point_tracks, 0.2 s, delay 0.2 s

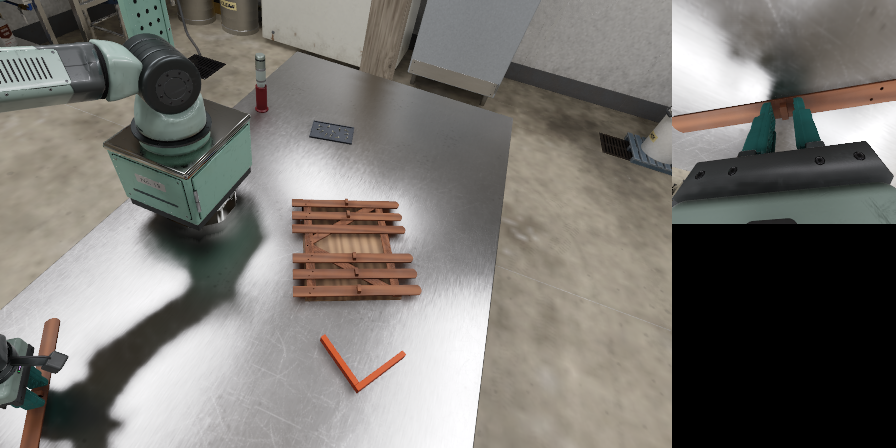R -535 299 656, -12 65 75, 29 75 -60, 26. Camera 773, 12 -65 -75
0: (-5.3, 367.9, 0.566)
1: (35.7, 379.0, 0.670)
2: (30.8, 405.3, 0.643)

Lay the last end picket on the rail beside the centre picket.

0: (-4.7, 368.0, 0.567)
1: (34.8, 386.3, 0.663)
2: (32.6, 397.8, 0.651)
